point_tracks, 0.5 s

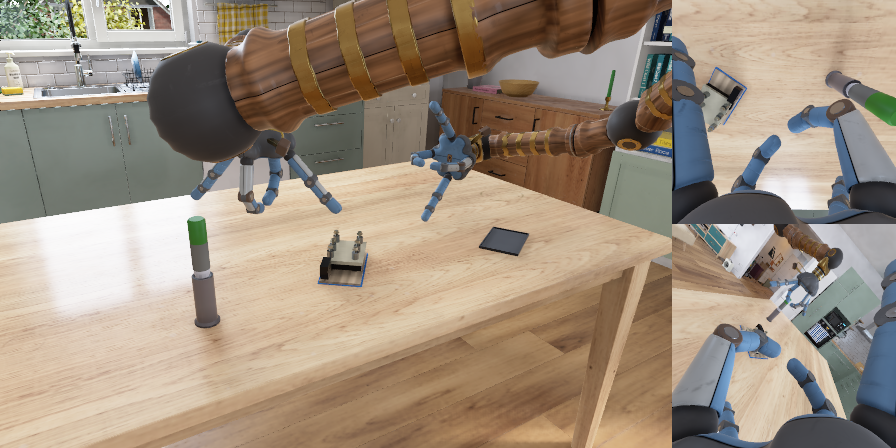R 227 -149 1239, -71 27 -65, -71 -27 65, 19, tips 0 -19 162, 146 0 157, 0 20 163, -146 0 158. L -140 -31 947, 0 92 39, -27 38 -89, 22, tips 0 21 163, 144 0 159, -1 -21 163, -144 0 160. Base. Camera 524, 0 -93 -38
0: (450.9, 155.8, 1.317)
1: (431.1, 165.8, 1.226)
2: (418.2, 162.8, 1.252)
3: (0.000, -0.019, 0.162)
4: (0.146, 0.000, 0.157)
5: (0.000, 0.020, 0.163)
6: (-0.146, 0.000, 0.158)
10: (258.8, 146.1, 0.900)
11: (258.5, 210.8, 0.929)
12: (267.0, 203.3, 0.965)
13: (0.000, 0.021, 0.163)
14: (0.144, 0.000, 0.159)
15: (-0.001, -0.021, 0.163)
16: (-0.144, 0.000, 0.160)
base: (0.000, 0.000, 0.000)

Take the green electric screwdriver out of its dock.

0: (450.8, 155.8, 1.317)
1: (431.0, 165.8, 1.225)
2: (418.1, 162.8, 1.251)
5: (0.000, 0.020, 0.162)
6: (-0.145, 0.000, 0.158)
10: (205.3, 131.7, 0.819)
11: (208.7, 203.5, 0.845)
12: (215.8, 195.6, 0.884)
13: (0.000, 0.020, 0.163)
14: (0.146, 0.000, 0.158)
16: (-0.147, 0.000, 0.157)
